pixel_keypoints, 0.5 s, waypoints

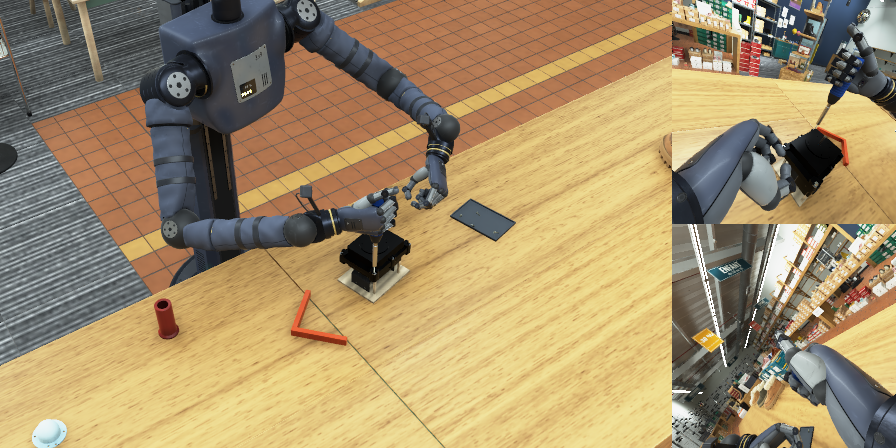R 125 -72 1727, 66 -57 48, 73 35 -58, 0, tips 66 95 79, 21 40 77, 5 37 75, -12 35 73, -28 43 75. L 178 -49 1924, -70 70 15, -45 -60 67, 4, tips 18 -33 107, 18 -61 108, 6 -43 74, -10 -40 66, -21 -39 60. Base. Camera 1415, -1 -74 -67

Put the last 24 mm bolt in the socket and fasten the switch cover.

R520501504552453504559457504t498501500i500502496m500502494r501502495l500500498 L606416500569466499572471501t500500500i500500500m500500500r500500500l500500499 B500500500
